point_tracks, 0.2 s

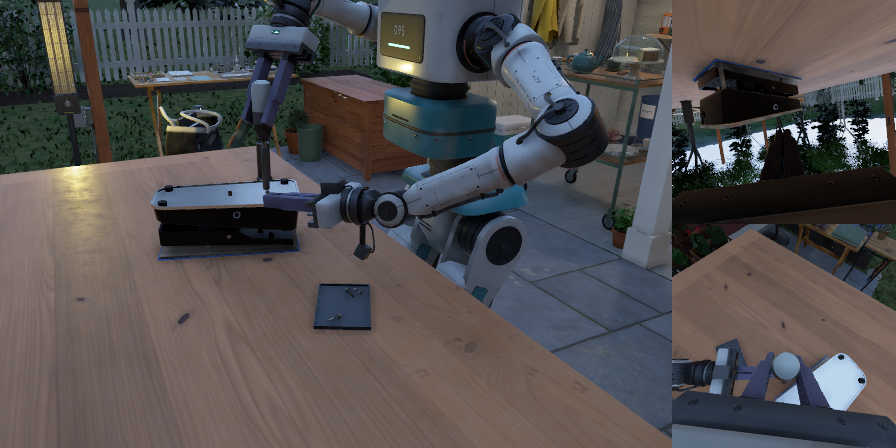R -140 -194 1025, -29 95 -5, -81 -22 54, 37. L -124 -46 1091, -87 -7 48, -48 34 -81, 3. Base. Camera 1282, 0 -92 -38
0: (277.3, 53.9, 1.030)
1: (269.3, 118.1, 1.009)
2: (246.1, 114.3, 1.040)
10: (324.5, 202.6, 1.034)
11: (267.3, 200.8, 1.082)
12: (274.0, 197.2, 1.100)
base: (0.000, 0.000, 0.000)

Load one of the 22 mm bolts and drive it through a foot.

0: (278.0, 56.1, 1.032)
1: (262.3, 118.9, 1.021)
2: (254.2, 117.5, 1.032)
10: (324.5, 202.1, 1.033)
11: (267.7, 200.2, 1.083)
12: (273.7, 196.9, 1.099)
